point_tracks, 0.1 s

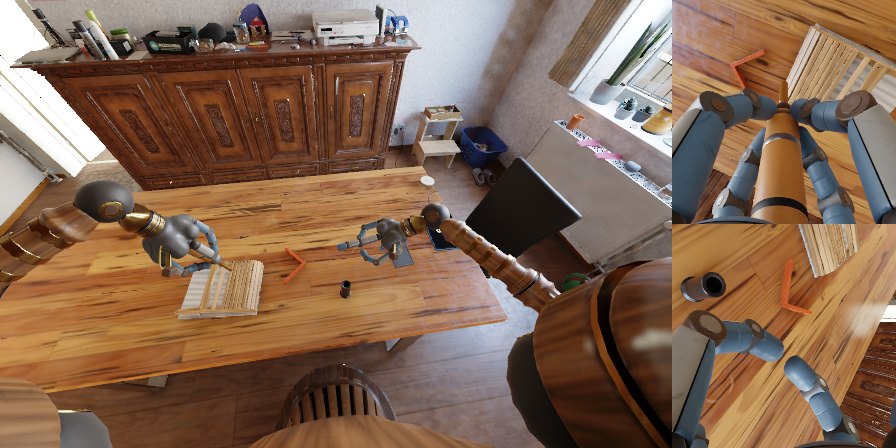R 88 93 862, -75 41 51, -28 -91 32, 9, tips 0 -14 163, 146 0 158, 0 14 163, -146 0 157. L -371 96 687, 24 49 84, -30 86 -42, 23, tips 0 22 179, 23 0 179, 0 -21 178, -20 1 178. Base. Camera 992, 0 -61 -79
0: (387.6, 235.8, 0.800)
1: (360.3, 252.2, 0.857)
2: (357.8, 244.8, 0.866)
3: (0.000, -0.014, 0.163)
4: (0.146, 0.000, 0.158)
5: (0.000, 0.014, 0.163)
6: (-0.146, 0.000, 0.157)
10: (174.0, 237.9, 0.587)
11: (203.4, 263.1, 0.678)
12: (211.3, 249.5, 0.696)
13: (0.000, 0.022, 0.179)
14: (0.023, 0.000, 0.179)
15: (0.000, -0.021, 0.178)
16: (-0.020, 0.001, 0.178)
base: (0.000, 0.000, 0.000)

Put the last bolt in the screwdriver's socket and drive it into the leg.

0: (388.2, 230.2, 0.788)
1: (367.6, 250.0, 0.863)
2: (363.7, 243.3, 0.871)
10: (158.3, 241.3, 0.581)
11: (191.3, 263.8, 0.675)
12: (196.7, 254.8, 0.687)
13: (0.002, 0.001, 0.167)
14: (-0.011, 0.001, 0.156)
15: (0.000, 0.007, 0.160)
16: (0.010, 0.003, 0.158)
